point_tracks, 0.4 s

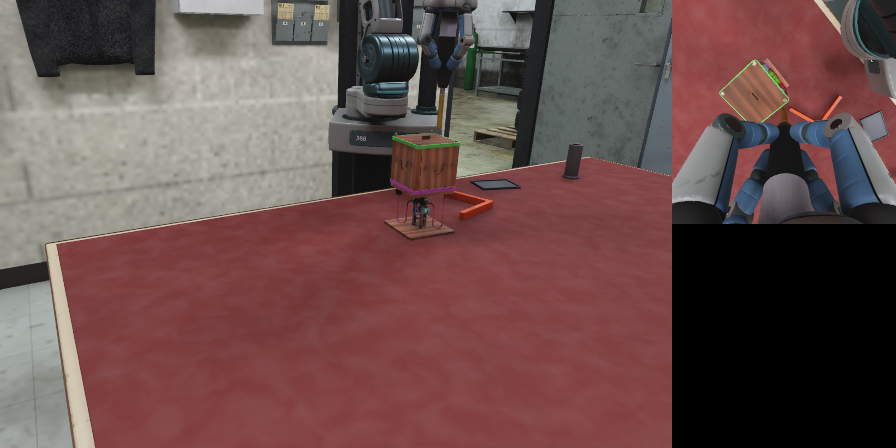R 224 -335 1063, -2 93 35, 87 -16 47, 25, tips 0 -20 156, 22 0 157, 0 24 157, -22 0 156. Base. Camera 1169, 2 -93 -36
0: (449.0, -3.0, 1.020)
1: (434.9, 60.6, 1.052)
2: (451.8, 60.3, 1.073)
3: (0.000, -0.020, 0.156)
4: (0.022, 0.000, 0.157)
5: (0.000, 0.024, 0.157)
6: (-0.022, 0.000, 0.156)
base: (0.000, 0.000, 0.000)

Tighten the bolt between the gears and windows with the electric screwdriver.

0: (445.4, -2.5, 1.023)
1: (434.1, 60.9, 1.058)
2: (445.6, 60.7, 1.072)
3: (0.000, 0.004, 0.142)
4: (-0.015, 0.000, 0.131)
5: (0.000, -0.016, 0.130)
6: (0.015, 0.000, 0.132)
